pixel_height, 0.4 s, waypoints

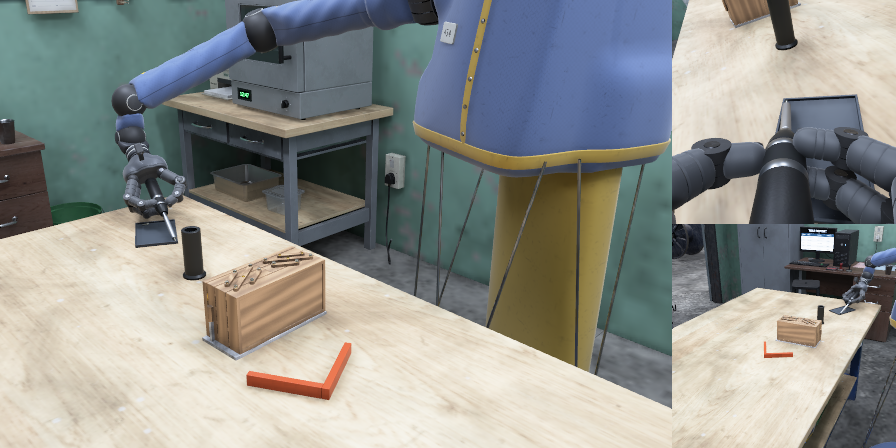R -425 541 1485, 46 48 -75, -89 25 -38, 15, tips 0 -24 159, 15 15 158, -15 14 160. Base. Camera 593, 0 37 93, 100 0 0

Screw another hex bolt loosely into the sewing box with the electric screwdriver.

R161207052485486526485t500511495i500492497m500488491 B500500500
